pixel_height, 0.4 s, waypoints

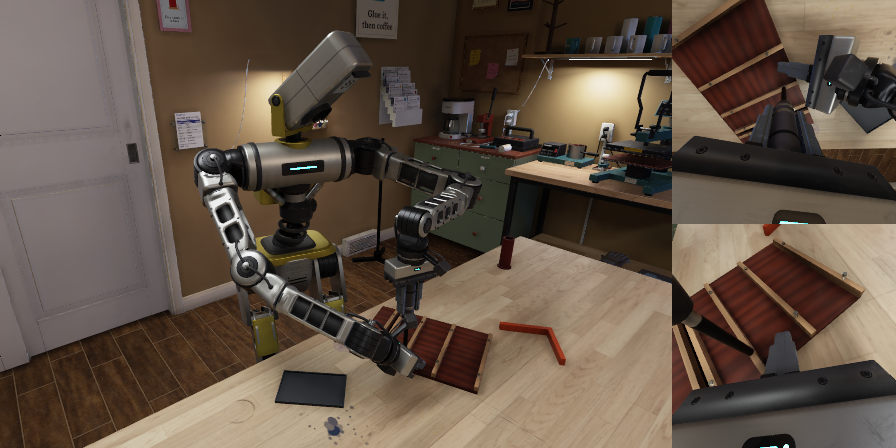R 197 656 794, 66 62 42, 54 -2 -84, 0. L 169 523 831, 1 100 0, -91 1 -42, 29. Base. Camera 679, 0 36 93, 100 0 0

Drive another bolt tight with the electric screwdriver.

R416366012499500503500 L407307150500500501471 B500500500
